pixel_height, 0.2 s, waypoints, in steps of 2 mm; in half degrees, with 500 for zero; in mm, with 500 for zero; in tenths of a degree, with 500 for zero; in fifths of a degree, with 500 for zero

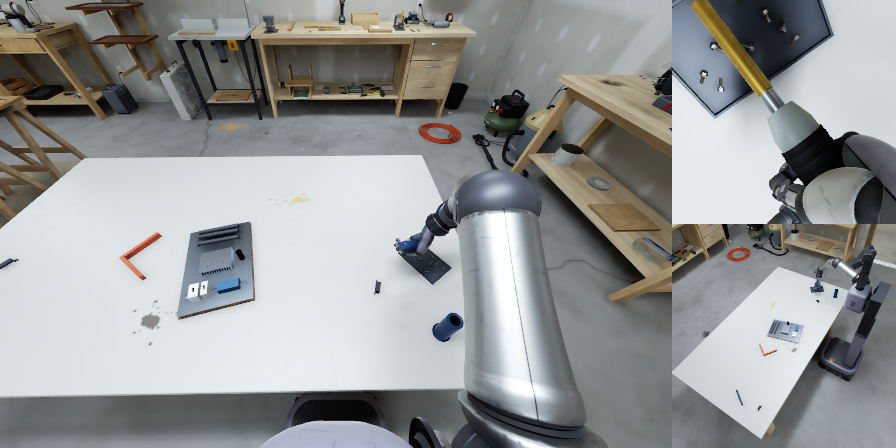R 193 570 413, -74 52 43, 10 72 -69, 0, tips 14 55 98, 17 60 105, 4 33 102, -10 44 101. Base. Head 0 50. Camera 1436, 0 76 65, 100 0 0

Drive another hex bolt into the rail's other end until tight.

R395247429508481487500t503517489i500493499m501495497r500500500 B500500500
